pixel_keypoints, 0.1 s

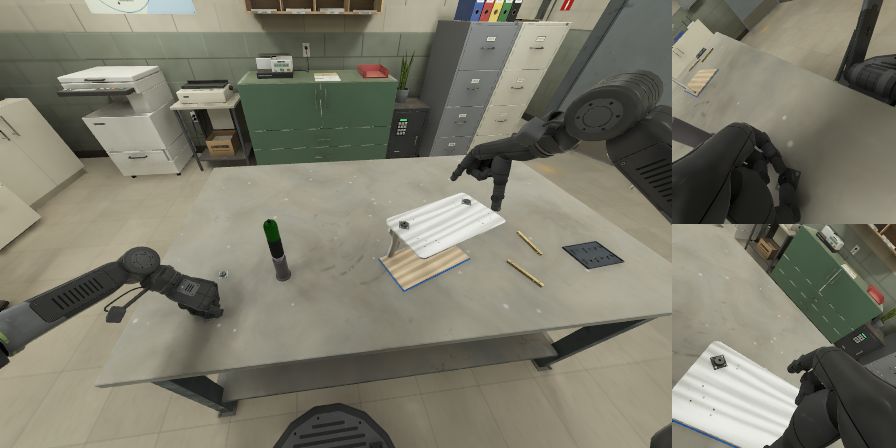R 302 -75 492, -1 72 69, -37 -64 67, 71, tips 15 -12 123, 15 105 124, 6 43 74, -10 40 66, -21 39 60. L -351 254 623, -1 73 69, -99 -8 7, 5, tips 18 -32 107, 18 -60 108, 7 -44 64, -9 -41 58, -21 -40 52. Base. Head -7 40. Camera 1373, 1 -73 -69

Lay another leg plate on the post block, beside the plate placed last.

R664367500653465500620432500t500500500i501500500m500501500r500500500l500500500 L355601501371635500377635501t500496497i501505497m500499499r499497498l500499499 B500500500
